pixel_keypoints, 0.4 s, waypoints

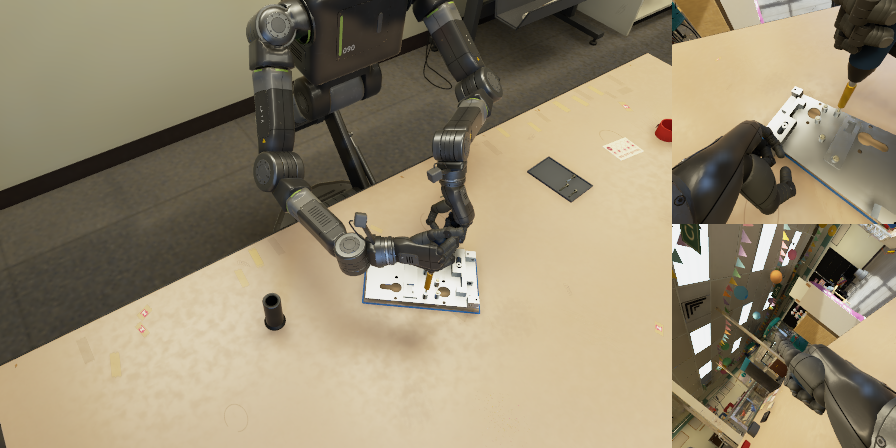R 246 5 1077, 80 -53 28, 56 52 -64, 0, tips 67 94 79, 21 37 75, 5 33 71, -11 28 65, -28 40 74. L 243 27 1270, -42 65 63, -75 -64 17, 5, tips 17 -32 106, 18 -62 108, 6 -43 74, -10 -40 66, -21 -39 59. Base. Camera 1057, 0 -64 -77

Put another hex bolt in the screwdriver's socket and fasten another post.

R575554506617503506624510506t498501501i501501496m500502493r500503496l500500497 L629465500595509500606522500t500501500i501500500m500500500r500500500l501500500 B500500500
